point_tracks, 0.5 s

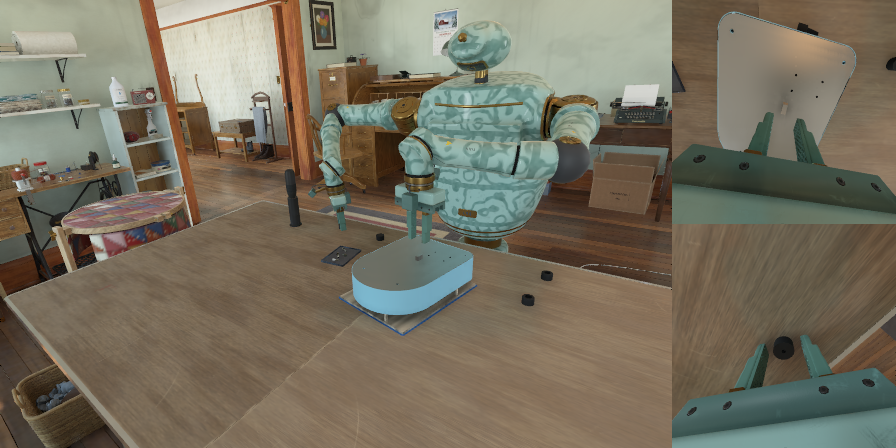R 22 1 1407, 17 91 37, -14 -35 93, 46. L 199 28 935, 7 93 37, 65 24 -73, 30. Base. Camera 535, -8 -93 -37
0: (335.5, 192.1, 1.363)
1: (342.5, 226.7, 1.377)
2: (339.8, 220.2, 1.438)
10: (418.4, 186.4, 0.891)
11: (426.4, 237.2, 0.917)
12: (409.8, 231.8, 0.953)
base: (0.000, 0.000, 0.000)

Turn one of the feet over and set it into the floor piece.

0: (335.5, 192.1, 1.363)
1: (341.5, 224.4, 1.398)
2: (340.7, 222.4, 1.417)
10: (418.5, 186.4, 0.891)
11: (426.4, 237.2, 0.917)
12: (409.9, 231.8, 0.953)
